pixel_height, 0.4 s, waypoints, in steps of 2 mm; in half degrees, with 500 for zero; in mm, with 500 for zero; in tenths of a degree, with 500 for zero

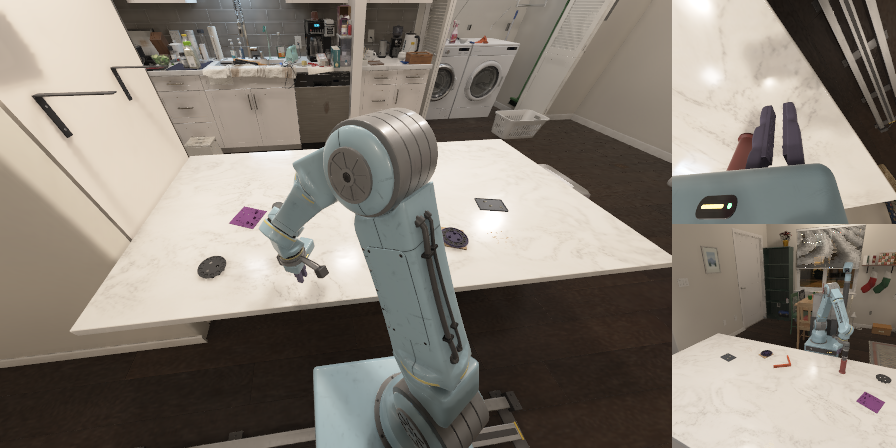R -99 561 354, 13 99 -5, -36 0 -93, 10. Base. Camera 1397, 0 70 71, 100 0 0

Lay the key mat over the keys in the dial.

R300276418 B499591499
